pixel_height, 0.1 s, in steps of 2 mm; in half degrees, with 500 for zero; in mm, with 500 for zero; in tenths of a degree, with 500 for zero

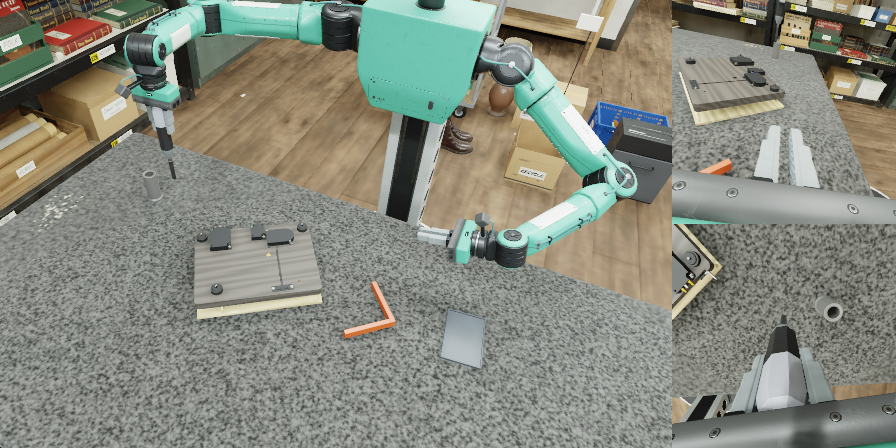R -415 705 1072, 0 100 -1, -95 1 32, 32. L 267 822 830, -89 22 40, 41 0 91, 9. Base. Camera 1751, 4 69 72, 100 -6 0

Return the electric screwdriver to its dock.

R147120524500500501490 L422233464500500500501 B500500500
